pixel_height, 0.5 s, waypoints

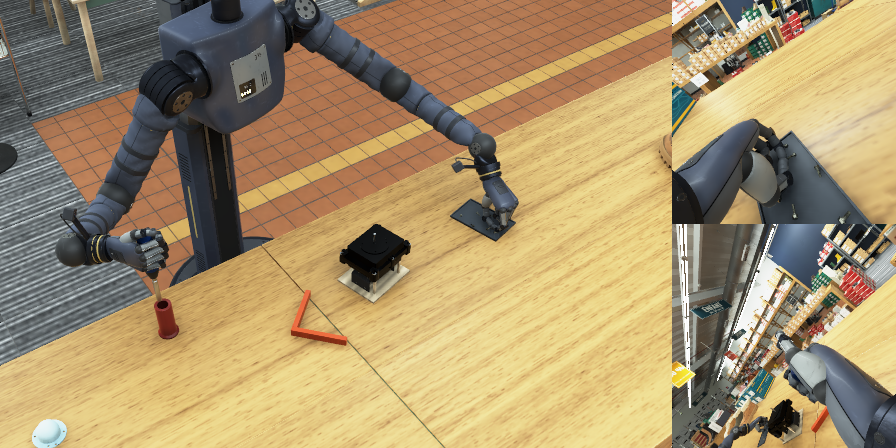R -360 1127 1225, 86 -11 50, 49 -11 -86, 0, tips 65 95 79, 22 43 80, 5 41 78, -11 39 76, -29 47 77. L 411 1417 1543, -9 98 -17, -58 9 81, 0, tips 18 -41 105, 20 -54 107, 7 -45 63, -10 -43 56, -22 -42 51. Base. Camera 1415, 0 67 74, 100 1 0

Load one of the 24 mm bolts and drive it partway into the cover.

R169230288500500501500t499500500i500500495m500500493r500501495l500500498 L492224012500500500501t500497499i500504498m500500500r500500500l501501501 B500500500
